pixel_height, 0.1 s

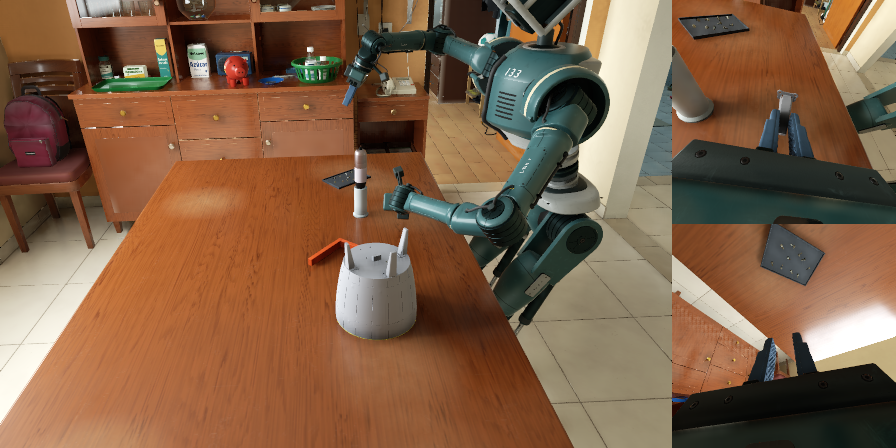R 27 447 1688, -41 91 10, -26 0 -97, 25. L 186 670 1327, 14 51 85, 99 0 -17, 14. Base. Camera 716, -1 48 88, 100 3 0

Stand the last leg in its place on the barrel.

L402201067489481499486
